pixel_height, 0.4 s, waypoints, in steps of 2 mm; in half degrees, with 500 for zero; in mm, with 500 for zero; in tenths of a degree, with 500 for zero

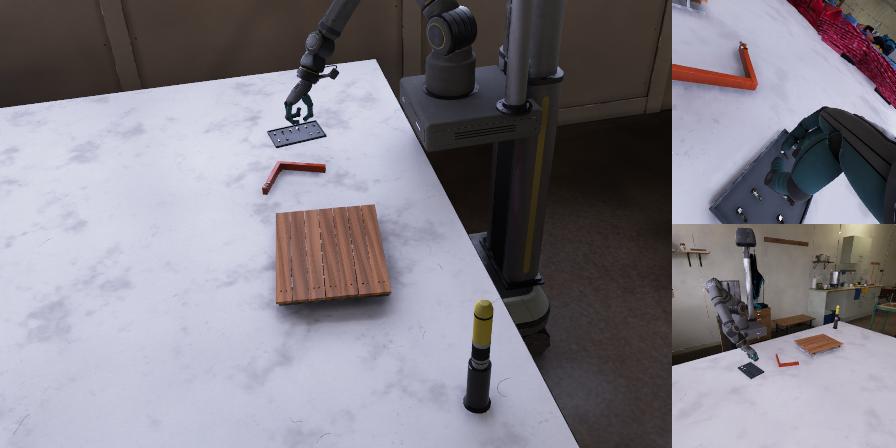R -158 991 1820, 12 98 -15, -87 3 -49, 4, tips 15 27 90, 15 52 91, 6 36 62. Base. Camera 1802, -4 59 80, 100 6 0

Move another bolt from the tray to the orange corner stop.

R306119400500514495500t500500500i500500500m500500500 B500500500
